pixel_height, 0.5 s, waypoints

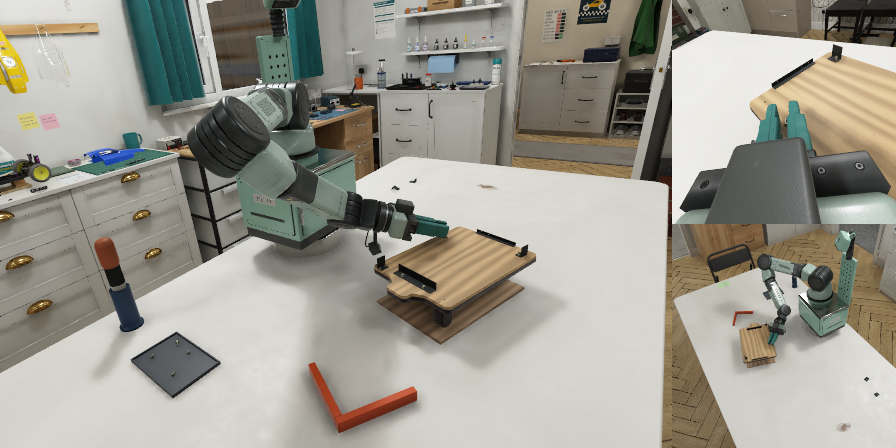R 205 406 832, 96 29 2, 3 0 -100, 13. Camera 517, -3 41 91, 100 8 0

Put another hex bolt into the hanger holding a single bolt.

R440229109500500493500
